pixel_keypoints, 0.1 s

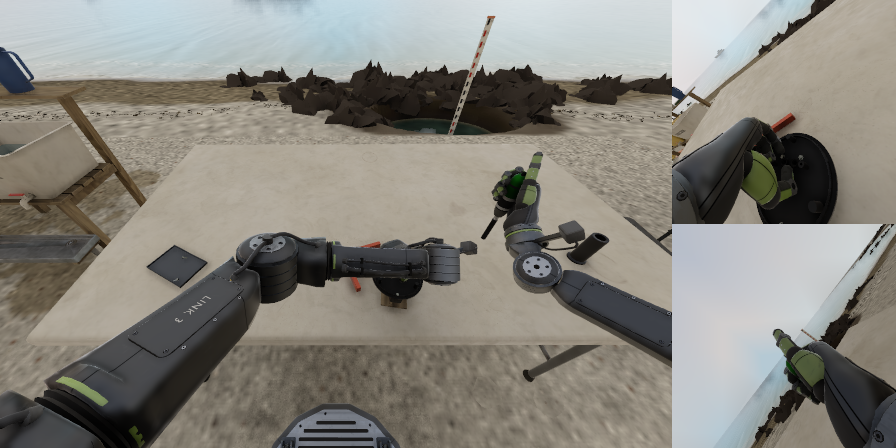R 342 -112 523, -54 -72 43, 83 -51 20, 0, tips 68 94 80, 22 47 83, 6 36 71, -12 35 71, -28 43 74. L 154 122 636, -2 66 75, 38 70 -60, 9, tips 18 -29 108, 18 -63 108, 7 -44 75, -10 -40 66, -21 -39 60. Base. Head 0 45. Camera 594, 0 -71 -71

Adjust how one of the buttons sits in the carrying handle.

R703479499650426500656419500t495502500i500499498m500502498r500501497l500500498 L567527501558572505554562498t500498499i500500500m500500500r500500500l500500500 B500500500
